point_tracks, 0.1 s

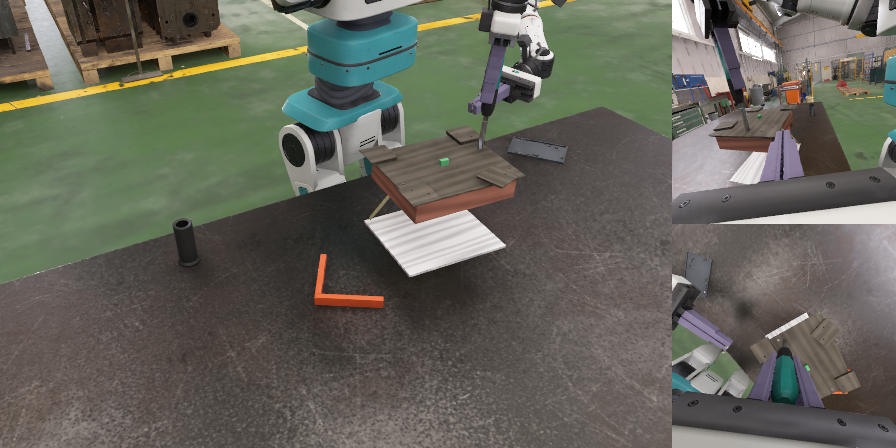R 302 -261 1175, -7 79 60, -24 57 -78, 27. L 320 -269 1357, -73 50 -45, -67 -44 60, 2. Base. Camera 802, 0 -81 -59
0: (501.0, 32.3, 1.103)
1: (486.9, 87.2, 1.194)
2: (485.9, 96.7, 1.157)
10: (505.8, 85.1, 1.411)
11: (470.5, 104.4, 1.363)
12: (478.1, 107.4, 1.350)
base: (0.000, 0.000, 0.000)

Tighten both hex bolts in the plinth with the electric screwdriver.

0: (500.5, 30.5, 1.102)
1: (486.3, 88.3, 1.182)
2: (485.8, 92.3, 1.166)
10: (505.7, 85.1, 1.411)
11: (470.7, 104.5, 1.363)
12: (477.8, 107.3, 1.351)
